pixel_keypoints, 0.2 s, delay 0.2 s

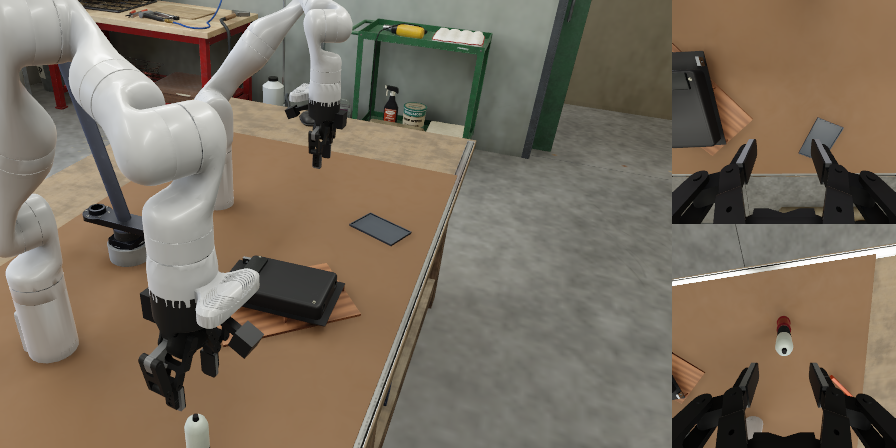R -175 188 702, -6 86 50, -45 43 -78, 57. L -35 -170 1416, -5 86 51, 33 -47 82, 60. Camera 829, 6 -86 -51

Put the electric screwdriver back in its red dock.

R349596488376687490334745489 L487327500
